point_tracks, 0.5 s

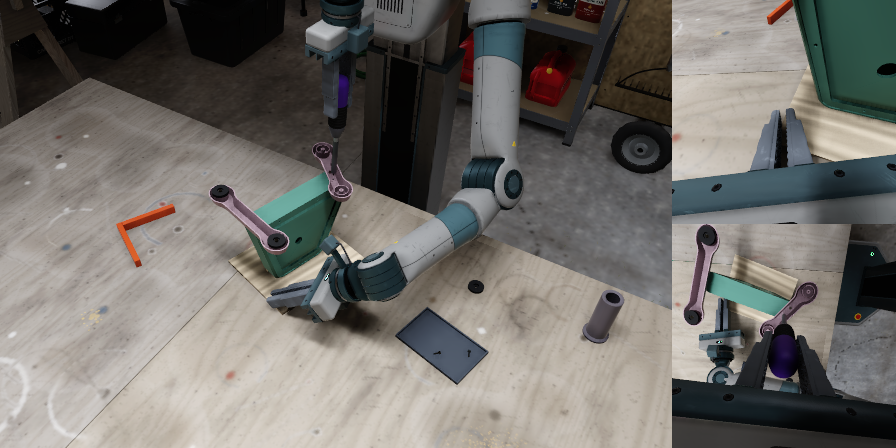R 4 -214 1097, -3 70 72, 59 -56 57, 33. L -118 147 1213, -76 22 61, 37 -64 68, 8. Base. Camera 976, 0 -72 -70
0: (339.3, 42.6, 1.012)
1: (328.2, 110.4, 1.082)
2: (345.7, 97.0, 1.113)
10: (320.7, 288.1, 1.140)
11: (278.6, 292.6, 1.223)
12: (272.5, 302.7, 1.204)
base: (0.000, 0.000, 0.000)

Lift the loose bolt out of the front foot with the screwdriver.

0: (338.4, 30.3, 0.993)
1: (328.9, 98.7, 1.066)
2: (343.4, 87.8, 1.091)
10: (320.3, 294.8, 1.163)
11: (281.9, 300.4, 1.250)
12: (275.7, 311.0, 1.231)
